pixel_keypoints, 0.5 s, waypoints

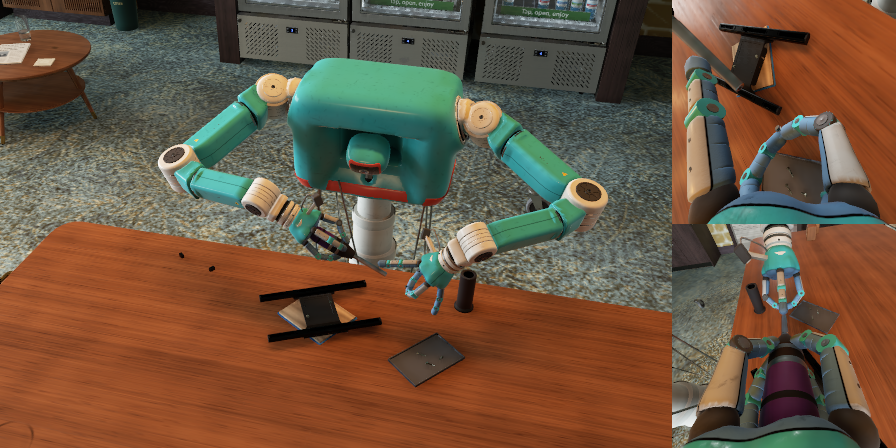R 12 52 1568, 85 52 9, -52 85 -1, 22, tips 0 -15 122, 18 0 122, 0 21 122, -18 0 122. L 165 151 1586, -63 52 58, 26 -56 79, 0, tips 0 5 110, 89 0 114, 0 -6 110, -84 0 117. Base. Camera 1156, 1 -81 -58

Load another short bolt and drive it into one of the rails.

R470500500517533499512547501t501518490i462508464m501459461r534509475 L607558500t500498498i500500500m500503498r500500500 B500500500
